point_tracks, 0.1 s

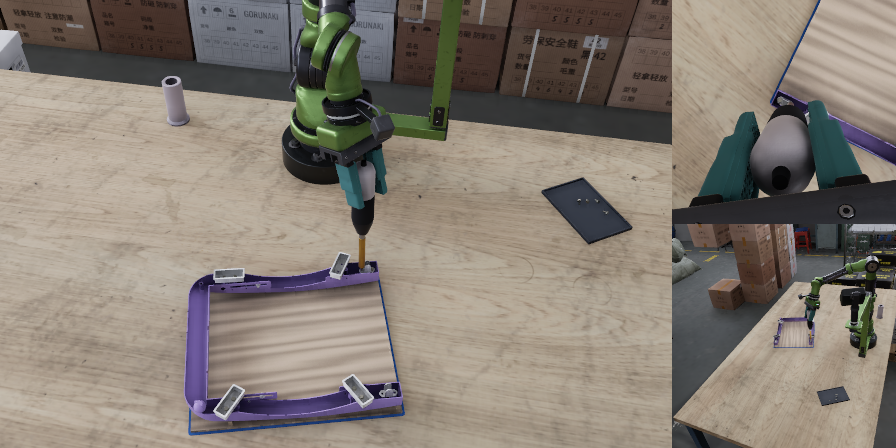R 45 -48 1091, 21 83 51, -74 47 -47, 37. Camera 961, 0 -70 -71
0: (349.5, 117.2, 1.030)
1: (379.1, 182.3, 1.105)
2: (351.5, 199.6, 1.078)

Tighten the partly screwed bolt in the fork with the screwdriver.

0: (349.5, 117.8, 1.031)
1: (370.4, 188.3, 1.097)
2: (360.5, 194.5, 1.087)
